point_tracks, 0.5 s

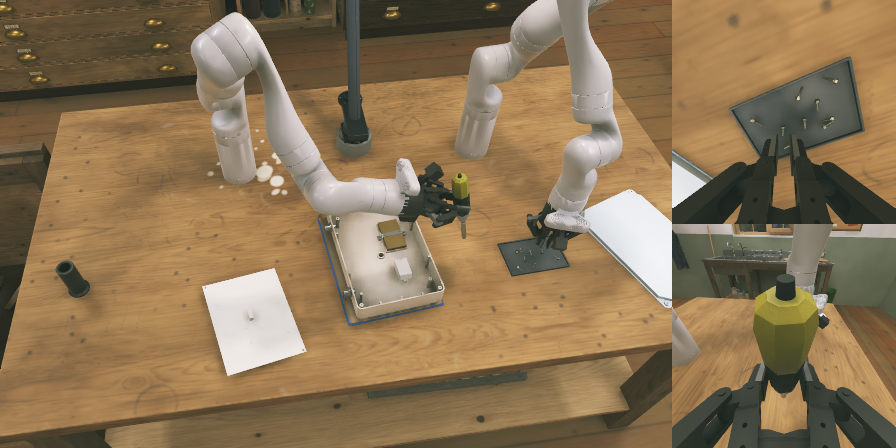R 258 -45 1198, 92 6 39, 22 76 -61, 34. L 506 38 1338, 1 59 81, -98 -16 14, 13. Camera 1131, 0 -61 -79
0: (406.6, 197.8, 1.151)
1: (450.8, 192.8, 1.215)
2: (459.4, 211.2, 1.182)
10: (561.5, 208.1, 1.241)
11: (538.7, 237.5, 1.340)
12: (552.8, 239.8, 1.336)

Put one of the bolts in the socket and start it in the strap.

0: (406.5, 197.6, 1.151)
1: (451.5, 194.2, 1.211)
2: (458.6, 209.3, 1.184)
10: (560.9, 209.4, 1.252)
11: (539.1, 238.3, 1.351)
12: (551.8, 240.9, 1.346)
